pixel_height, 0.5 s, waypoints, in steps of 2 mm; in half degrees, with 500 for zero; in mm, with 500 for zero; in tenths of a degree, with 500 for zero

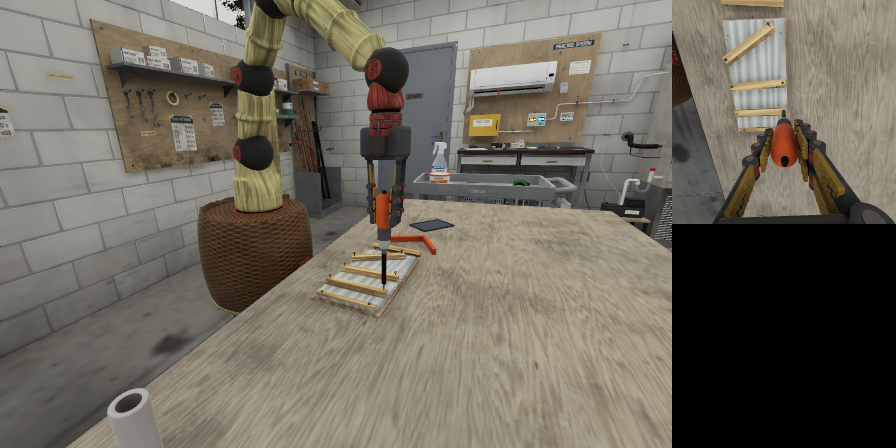R 97 175 621, -1 100 -3, 87 -1 -49, 33. Base. Camera 1141, -1 29 96, 100 3 0

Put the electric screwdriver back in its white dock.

R383214483501500501467
